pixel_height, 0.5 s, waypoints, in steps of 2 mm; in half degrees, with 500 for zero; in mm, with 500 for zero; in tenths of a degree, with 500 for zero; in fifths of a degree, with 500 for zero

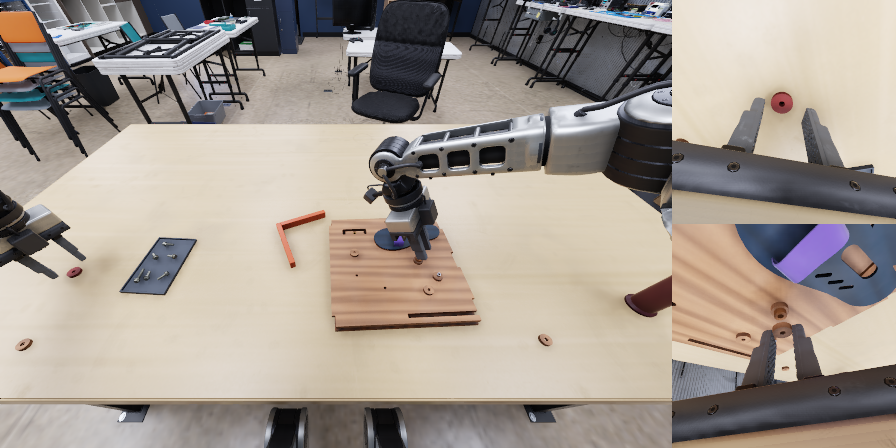R 182 401 303, 43 87 -24, 50 0 87, 19. L -580 431 287, 1 100 0, 50 0 86, 41. Base. Head 0 47. Camera 1225, 0 73 68, 100 0 0

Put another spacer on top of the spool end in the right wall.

R420253404500500500493 L070269386500500499500 B500500500
